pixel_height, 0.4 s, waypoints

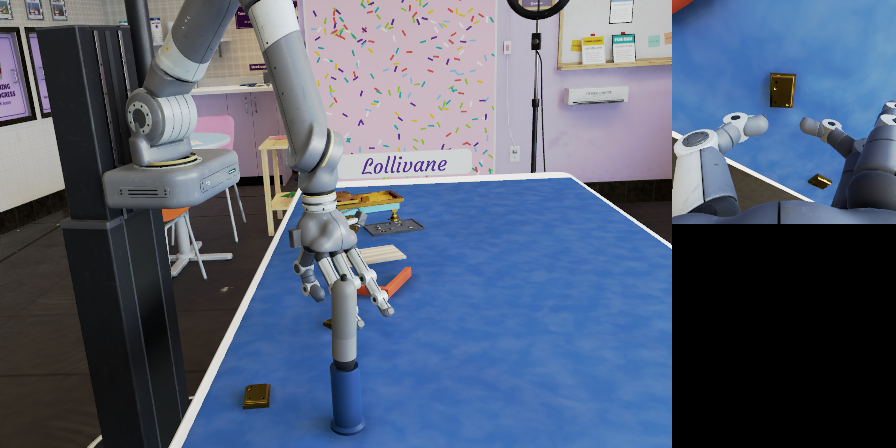R -40 453 1034, 3 100 -3, 61 -4 -79, 39, tips 0 -32 157, 30 125 157, 0 30 160, -30 119 162. Base. Camera 504, -2 28 96, 100 6 0

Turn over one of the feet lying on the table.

R329326005499501499501t500500500i500500500m500500500r500504496
